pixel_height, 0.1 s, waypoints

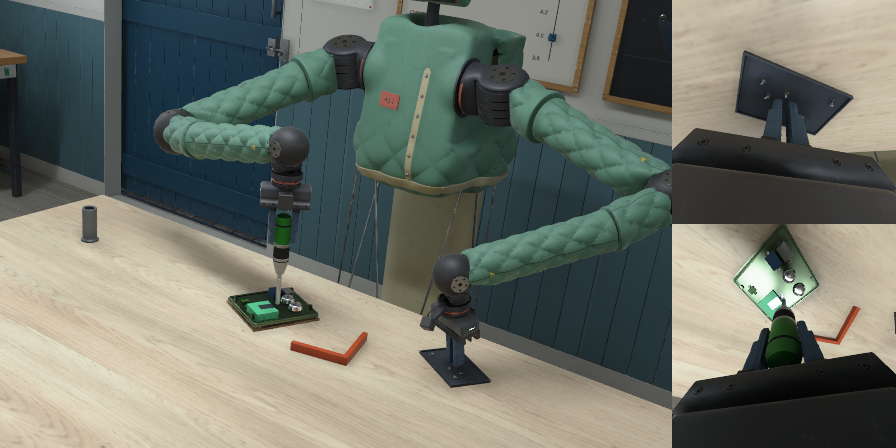R -56 689 1737, 0 100 0, 100 0 6, 36. L 340 869 1571, 17 98 10, -50 0 86, 8. Base. Camera 898, 3 35 94, 100 -9 0

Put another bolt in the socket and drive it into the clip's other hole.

R281235209500500500490 L454357029499499499501 B500500500
